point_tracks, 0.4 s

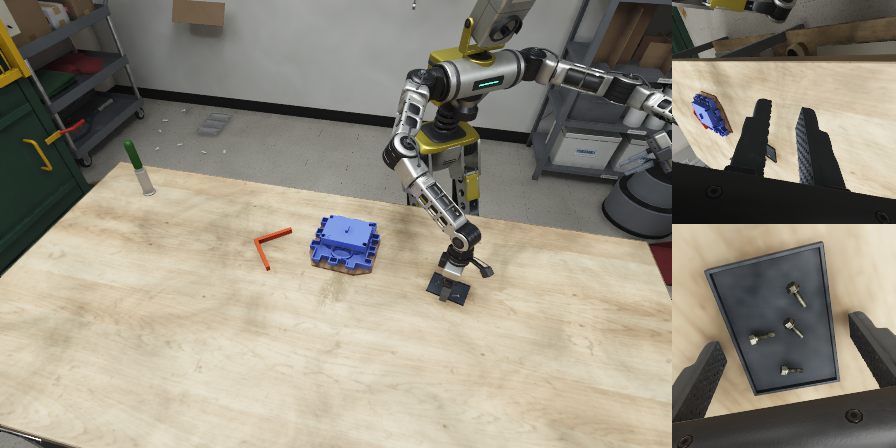R 336 181 1175, -1 70 71, -47 62 -62, 95. L 890 -172 1209, -67 39 63, 52 85 2, 21. Base. Camera 983, 0 -71 -71
0: (457.0, 257.9, 1.090)
1: (453.4, 270.2, 1.211)
2: (441.9, 298.0, 1.139)
10: (673.0, 146.6, 1.134)
11: (629.0, 172.5, 1.209)
12: (622.3, 161.1, 1.208)
base: (0.000, 0.000, 0.000)

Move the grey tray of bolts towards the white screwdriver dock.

0: (456.3, 259.3, 1.096)
1: (452.9, 271.5, 1.217)
2: (441.4, 299.3, 1.145)
10: (673.1, 146.6, 1.134)
11: (629.0, 172.5, 1.209)
12: (622.3, 161.1, 1.208)
